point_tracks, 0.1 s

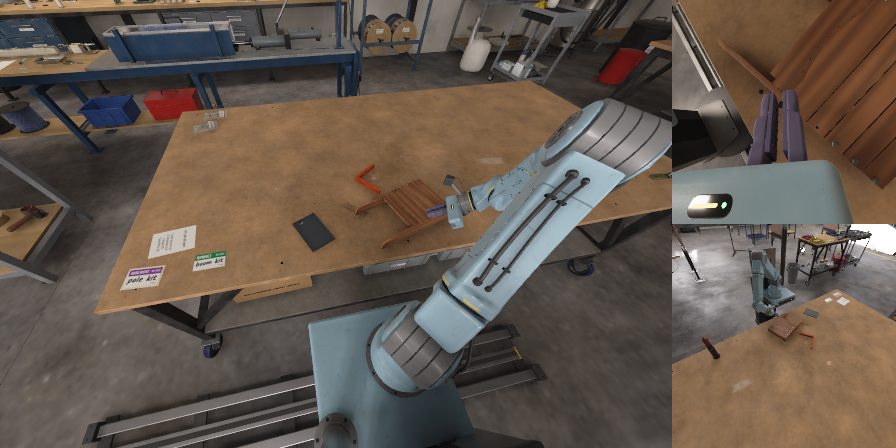R 316 -41 744, -77 24 59, 21 -78 60, 6. Base. Camera 675, 0 -61 -79
0: (470.9, 199.7, 0.673)
1: (430.2, 213.6, 0.736)
2: (429.9, 207.8, 0.751)
base: (0.000, 0.000, 0.000)

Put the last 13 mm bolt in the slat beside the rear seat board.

0: (477.2, 205.5, 0.680)
1: (435.3, 214.1, 0.747)
2: (435.7, 209.8, 0.759)
